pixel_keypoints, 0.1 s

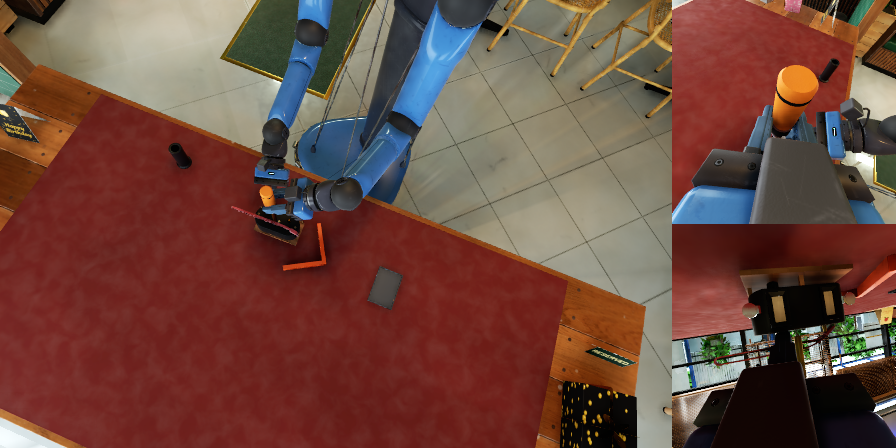R -197 -44 1120, -11 97 19, 99 11 5, 0. L -170 -56 983, -88 6 48, 10 -95 30, 32. Base. Camera 1154, 7 -31 -95

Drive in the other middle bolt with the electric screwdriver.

R436417505429477506438478506 L473461502435462498434472507 B500500500
